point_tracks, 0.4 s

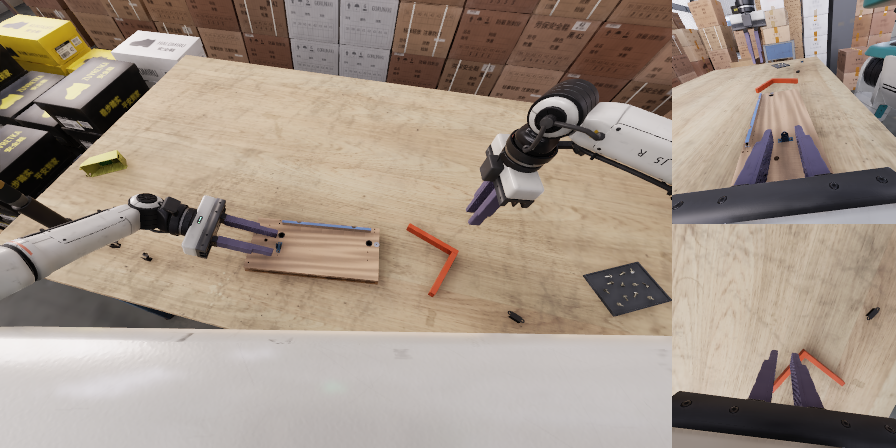R 305 -22 579, 0 52 86, -10 85 -51, 22. L -154 42 612, 94 26 24, -11 85 -51, 37. Base. Camera 592, 0 -52 -86
0: (504.1, 176.6, 0.476)
1: (472.3, 205.3, 0.590)
2: (475.5, 221.1, 0.568)
10: (214.9, 227.7, 0.584)
11: (265.9, 252.2, 0.598)
12: (271.7, 230.4, 0.627)
base: (0.000, 0.000, 0.000)

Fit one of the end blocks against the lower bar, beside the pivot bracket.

0: (504.2, 176.4, 0.476)
1: (472.3, 205.3, 0.590)
2: (475.5, 221.1, 0.568)
10: (193.1, 222.3, 0.572)
11: (245.6, 247.4, 0.585)
12: (252.5, 225.5, 0.615)
